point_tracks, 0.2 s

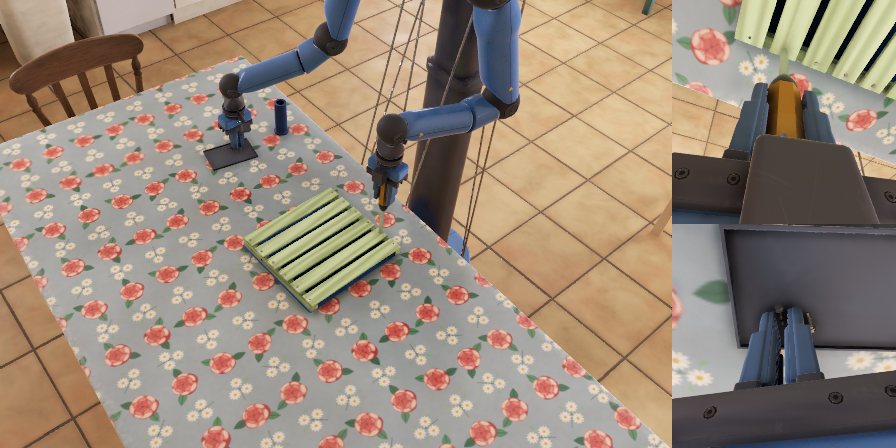R -312 -254 2119, -4 66 75, -77 46 -45, 9. L 126 -72 1747, -3 68 73, -78 -48 41, 29. Base. Camera 1414, 2 -68 -74
0: (233.5, 113.0, 2.029)
1: (240.2, 141.0, 2.125)
2: (232.4, 144.7, 2.112)
10: (387.5, 160.9, 1.659)
11: (376.0, 191.0, 1.757)
12: (391.1, 199.6, 1.737)
base: (0.000, 0.000, 0.000)

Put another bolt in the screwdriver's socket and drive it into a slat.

0: (233.8, 113.7, 2.030)
1: (239.1, 142.0, 2.125)
2: (233.7, 144.6, 2.116)
10: (387.3, 162.1, 1.661)
11: (380.2, 194.4, 1.754)
12: (386.5, 198.0, 1.745)
